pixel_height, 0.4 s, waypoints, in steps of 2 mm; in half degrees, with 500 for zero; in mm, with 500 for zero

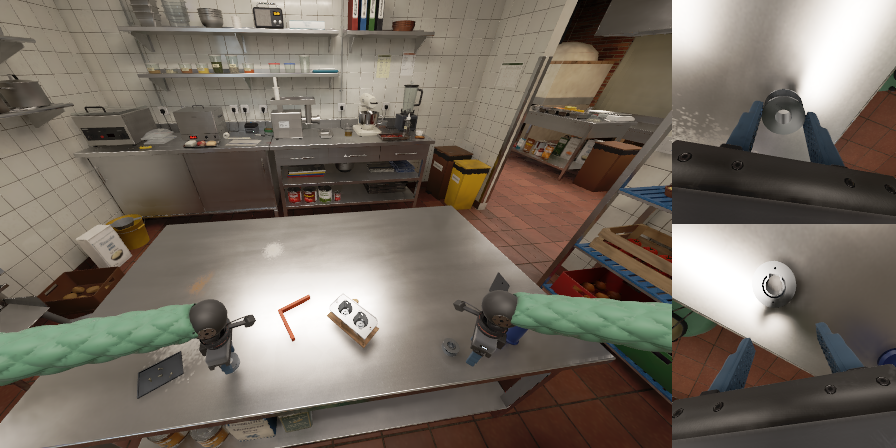R 420 708 338, 0 100 -1, 58 1 81, 72. L -312 703 308, -2 100 0, 30 0 -96, 48. Camera 1530, 0 58 82, 100 0 0

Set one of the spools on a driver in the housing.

R472348410500500500500 L276327437499527510490
